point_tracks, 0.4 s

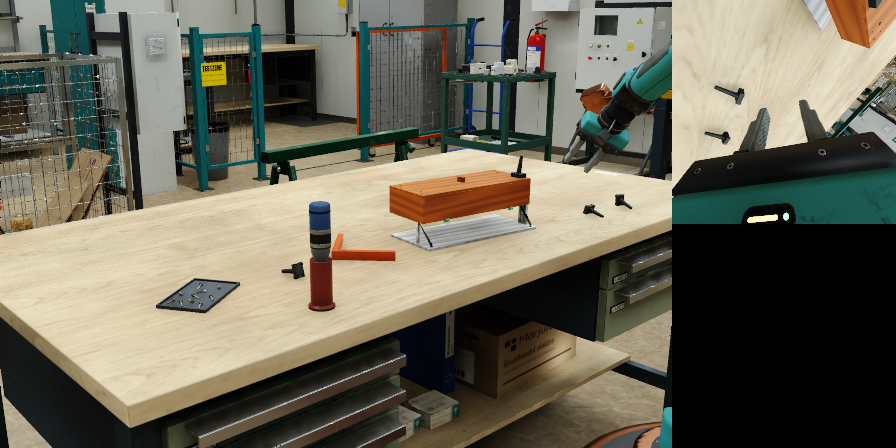R 580 -148 1894, -36 64 68, -89 -45 -5, 42. Camera 505, -2 -96 -26
0: (607.7, 124.6, 1.813)
1: (589.1, 167.0, 1.895)
2: (566.4, 155.1, 1.892)

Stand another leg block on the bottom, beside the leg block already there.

0: (622.4, 140.4, 1.828)
1: (598.0, 173.6, 1.928)
2: (578.3, 168.9, 1.902)
